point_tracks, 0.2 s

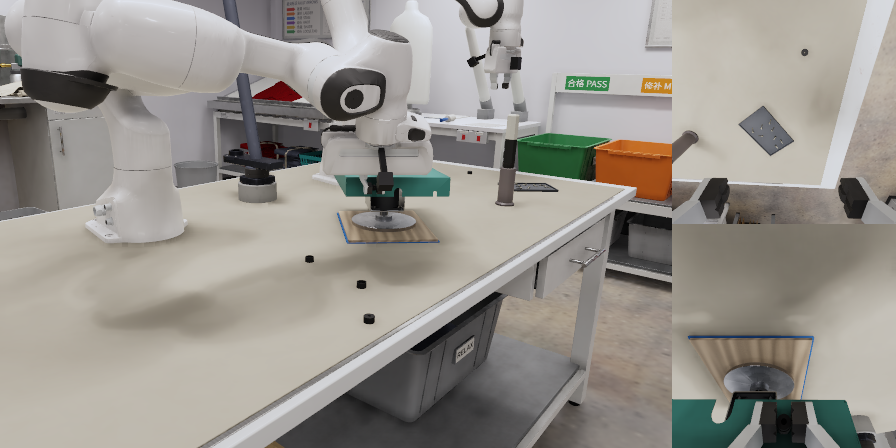R 72 -69 1049, -4 82 56, -100 1 -9, 10. L 495 -419 1676, -2 96 28, 59 -21 78, 80. Camera 345, 2 -96 -28
0: (379.0, 127.6, 0.981)
1: (381.2, 186.2, 1.050)
2: (365.5, 186.2, 1.048)
10: (503.3, 42.2, 1.642)
11: (505.0, 83.7, 1.715)
12: (493.2, 84.3, 1.636)

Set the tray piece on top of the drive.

0: (379.6, 131.4, 0.979)
1: (379.1, 189.0, 1.050)
2: (368.6, 189.1, 1.048)
10: (503.3, 42.1, 1.642)
11: (505.0, 83.7, 1.715)
12: (493.1, 84.3, 1.637)
